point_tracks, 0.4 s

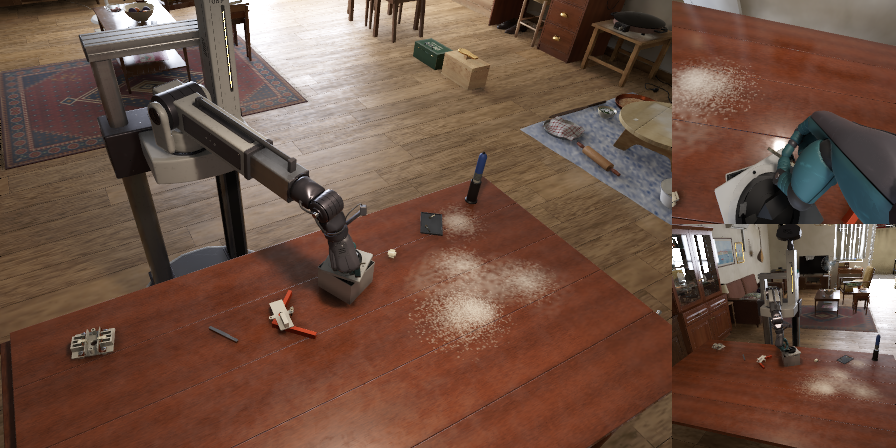R 58 117 1409, 23 33 92, 19 91 -37, 0, tips 18 41 104, 20 54 103, 7 33 75, -8 29 68, -18 31 61. Base. Camera 1919, 3 -75 -66
0: (346.4, 252.4, 1.299)
1: (354.4, 260.6, 1.413)
2: (355.8, 267.1, 1.405)
3: (0.018, 0.041, 0.104)
4: (0.020, 0.054, 0.103)
5: (0.007, 0.033, 0.075)
6: (-0.008, 0.029, 0.068)
7: (-0.018, 0.031, 0.061)
base: (0.000, 0.000, 0.000)

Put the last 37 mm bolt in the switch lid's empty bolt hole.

0: (338.3, 260.5, 1.289)
1: (350.6, 265.2, 1.402)
2: (351.2, 272.0, 1.396)
3: (0.018, 0.043, 0.103)
4: (0.021, 0.051, 0.101)
6: (-0.009, 0.029, 0.067)
7: (-0.016, 0.031, 0.061)
